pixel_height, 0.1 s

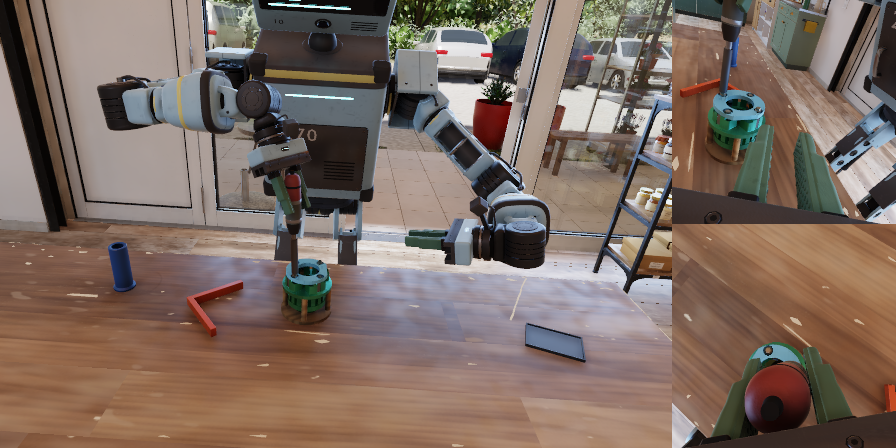R -58 341 775, 37 87 -34, -67 0 -74, 32. L 179 406 785, -89 20 40, 40 -3 91, 18. Base. Camera 609, 2 44 90, 100 -5 0

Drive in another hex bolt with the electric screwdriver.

R295206263500500500469 L412237204 B500500500
